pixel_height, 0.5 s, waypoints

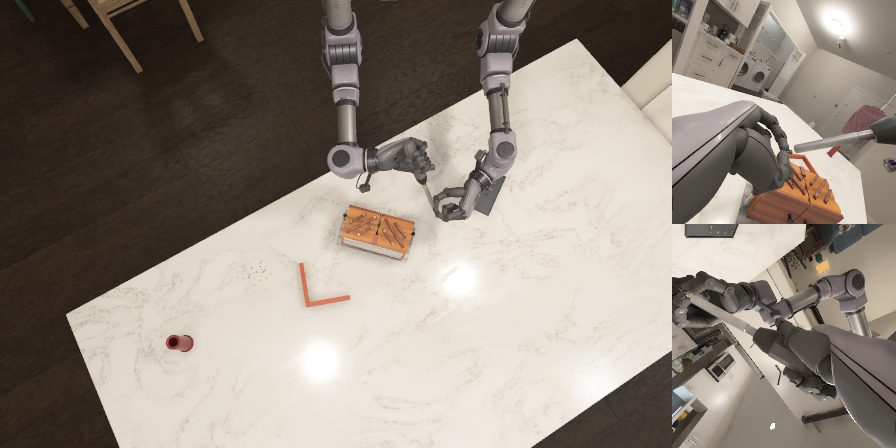R 228 998 428, 72 -35 -60, 67 13 73, 0, tips 64 97 78, 20 32 76, 5 29 63, -10 28 59, -27 39 71. L 254 1163 393, -95 30 -11, -8 11 99, 0, tips 16 -41 108, 21 -52 109, 5 -44 67, -12 -41 60, -27 -39 54. Base. Camera 1358, 0 96 29, 100 0 0

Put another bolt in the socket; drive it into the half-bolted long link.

R433172361501499499500t501499502i500500495m500502496r500501497l500500498 L431208199498503502500t501498499i500504498m500500500r500500500l500500500 B500500500
